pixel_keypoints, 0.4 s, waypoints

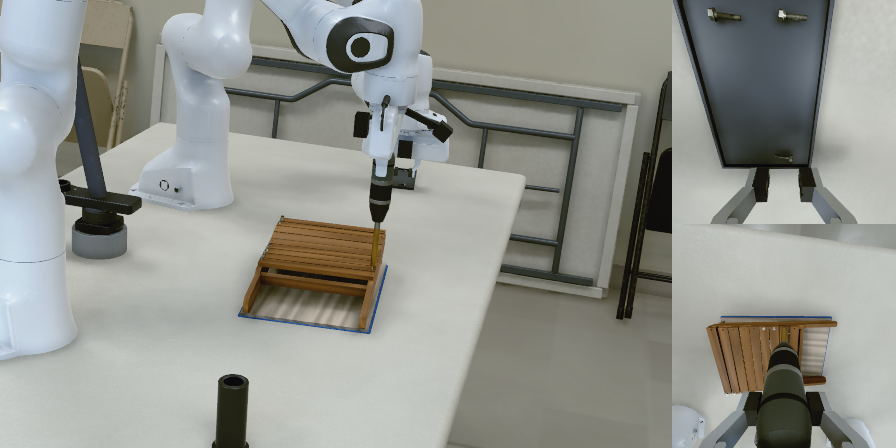R 78 -100 1770, -7 94 34, -14 33 -93, 37. L 157 -124 2476, -8 94 34, 99 11 -8, 25. Camera 751, 8 -94 -34

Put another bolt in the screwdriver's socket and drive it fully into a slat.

R552309501546411492545416511 L571345500
